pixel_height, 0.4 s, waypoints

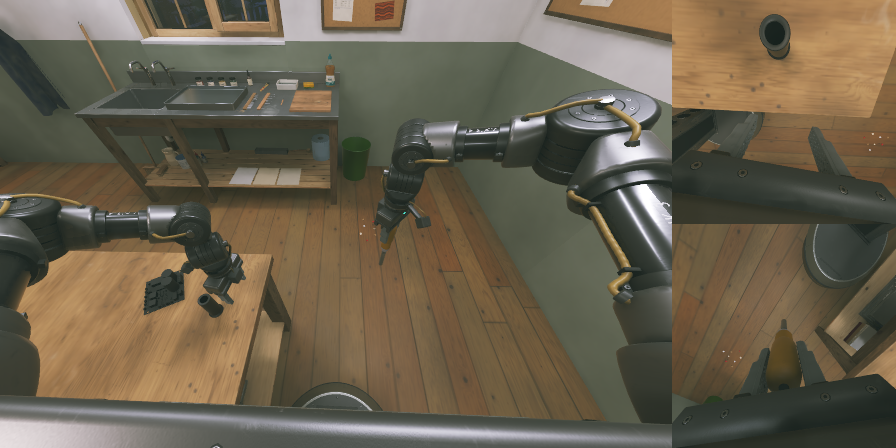R 154 511 411, 0 100 1, -69 0 -72, 35. L -312 655 311, -1 100 0, 19 0 98, 70. Base. Camera 800, 0 75 66, 100 0 0

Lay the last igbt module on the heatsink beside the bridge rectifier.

R388234291500500500465 L235288147500500500499 B396500500
